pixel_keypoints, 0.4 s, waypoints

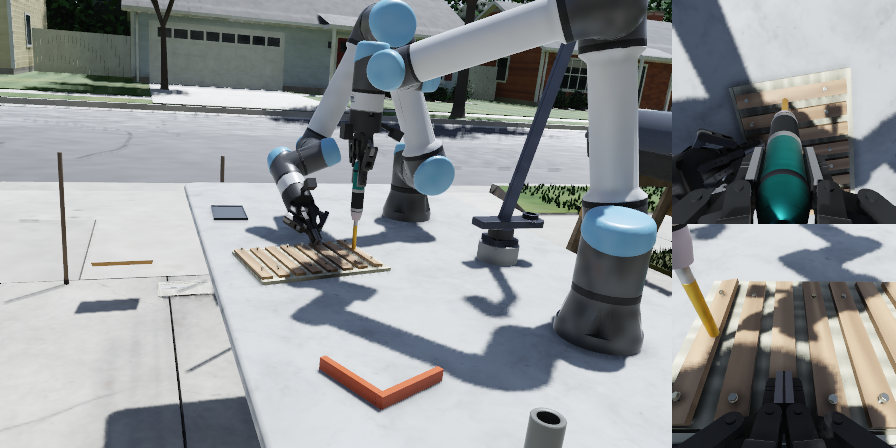R -53 28 1421, 36 73 -58, -88 6 -47, 0. L 55 -115 1348, -9 96 27, 31 28 -91, 30. Camera 443, 7 -96 -26

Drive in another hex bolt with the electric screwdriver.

R462467500481518501474519501 L528351500525430504520424497
